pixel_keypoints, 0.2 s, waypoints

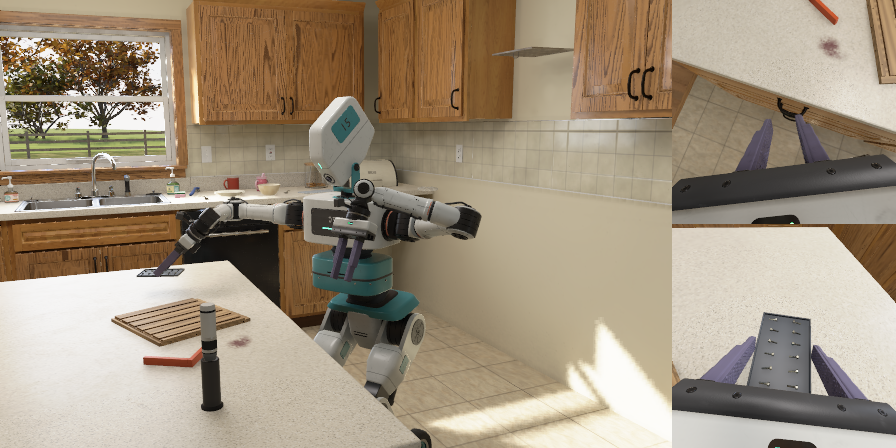R -629 163 2167, -69 71 12, 1 -16 99, 96. L 16 149 1712, -26 95 -17, -76 -10 64, 40. Base. Camera 594, -1 -99 -16

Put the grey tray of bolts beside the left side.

R348531491322571492329561487 L520516500502574499518578499 B500500480
